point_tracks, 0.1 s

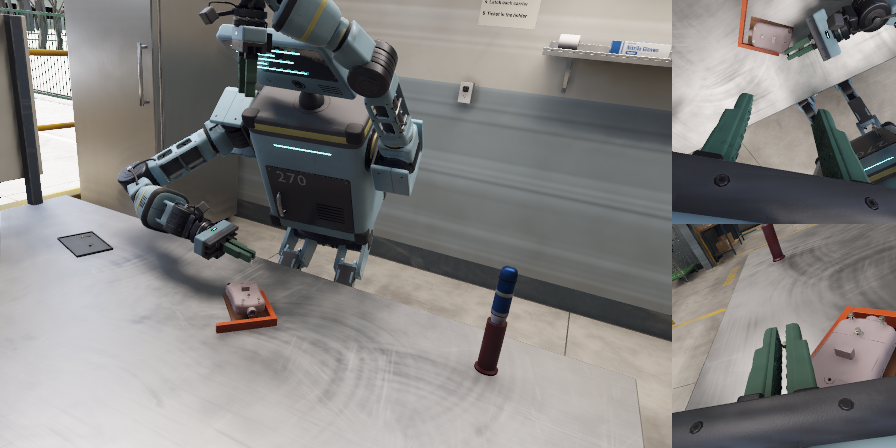R -210 75 1178, 87 39 -30, -45 38 -81, 6. L -185 -278 1014, -10 93 34, -37 -36 86, 53. Base. Camera 603, 10 -93 -35
0: (207.9, 234.4, 1.214)
1: (250.7, 252.1, 1.189)
2: (244.2, 256.8, 1.168)
10: (248.0, 26.1, 0.973)
11: (242.1, 86.2, 1.046)
12: (249.6, 90.5, 0.983)
base: (0.000, 0.000, 0.000)

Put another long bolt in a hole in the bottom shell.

0: (212.3, 240.9, 1.216)
1: (254.7, 258.1, 1.187)
2: (250.0, 261.1, 1.170)
10: (248.1, 26.0, 0.973)
11: (242.1, 86.2, 1.045)
12: (249.7, 90.4, 0.983)
